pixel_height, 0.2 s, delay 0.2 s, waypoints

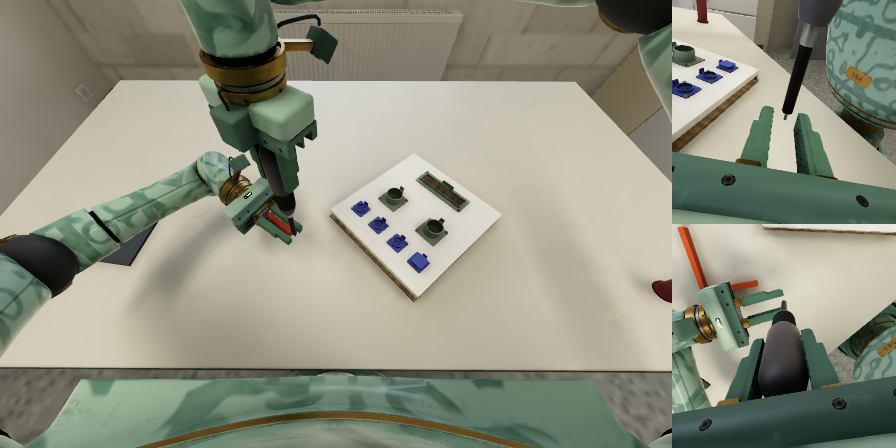R -78 246 232, 0 100 0, 82 0 -57, 34. L -88 413 238, 81 19 -56, -57 0 -82, 22. Base. Head 0 58. Camera 517, 0 85 53, 100 0 0

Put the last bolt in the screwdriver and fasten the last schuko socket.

R277168281501500500466 L290231105500500500500 B500500500 E501500
